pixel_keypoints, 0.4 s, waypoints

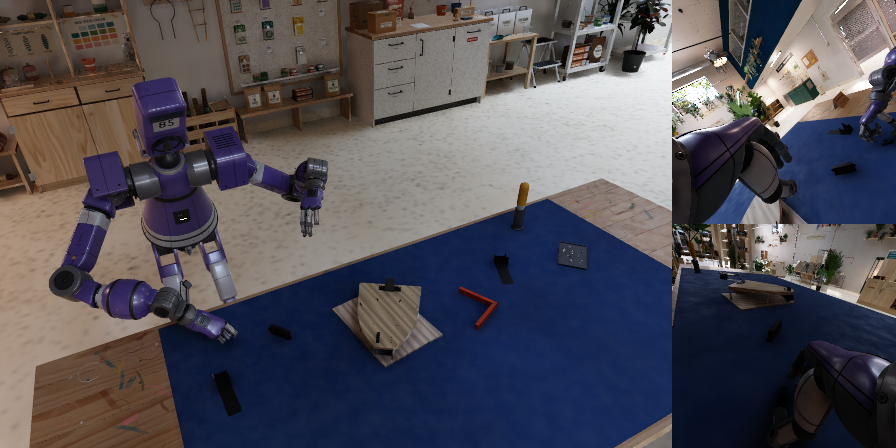R -349 344 1506, 22 55 80, 90 20 -39, 29, tips 16 17 107, 16 77 107, 6 44 74, -10 40 66. L -88 24 1521, 1 99 14, 9 -14 99, 24, tips 15 -27 124, 24 -66 125, 7 -66 125, -10 -40 66. Base. Camera 1104, -5 -84 -54

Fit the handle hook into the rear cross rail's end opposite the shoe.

R374646508385665506395671509t500500500i500500501m500500501r500500500 L471453500473508497471511503t500501500i499500500m500501500r500500500 B500500500
